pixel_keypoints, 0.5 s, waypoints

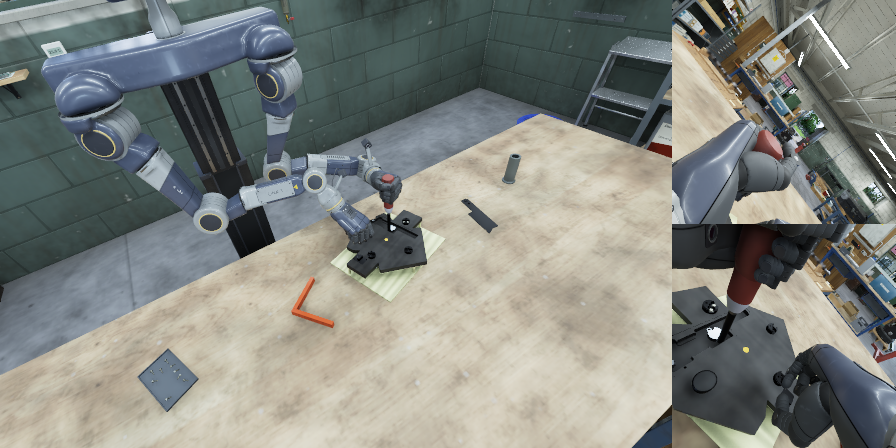R 71 47 999, 12 71 69, 86 27 -43, 1, tips 18 35 107, 19 59 108, 6 43 74, -10 41 65, -21 39 60. L 131 -80 913, -35 59 -73, -92 -7 39, 0, tips 36 -63 102, 19 -34 73, 5 -33 72, -9 -29 67, -21 -29 65. Base. Camera 829, -12 -72 -68

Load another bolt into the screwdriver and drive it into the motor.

R507487486509529485512530489t500500500i500500500m500500500r500500499l500500499 L555428504541457505550458502t497497499i502491482m501489482r498486487l499489482 B500500500
